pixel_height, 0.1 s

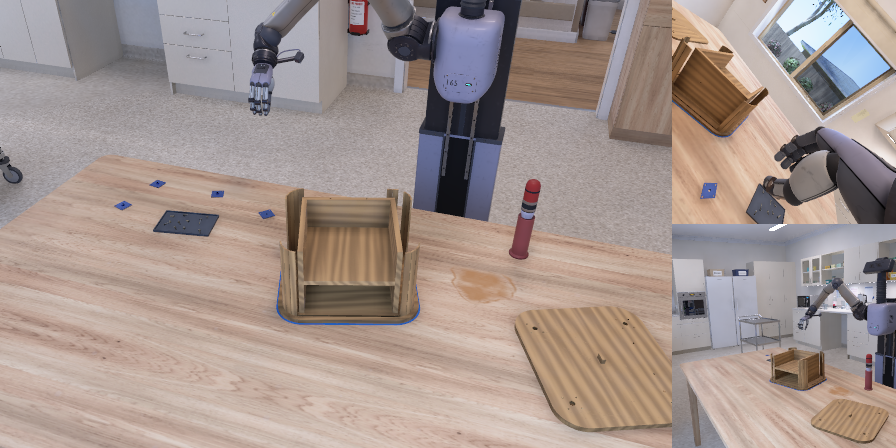R -173 637 1462, 0 97 -23, -15 -23 -96, 21, tips 13 23 104, 18 57 105, 3 57 105, -10 61 102. Base. Camera 912, 0 56 83, 100 -1 0

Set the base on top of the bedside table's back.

R274119272483487501501t500499500i500500500m500499500r500496500
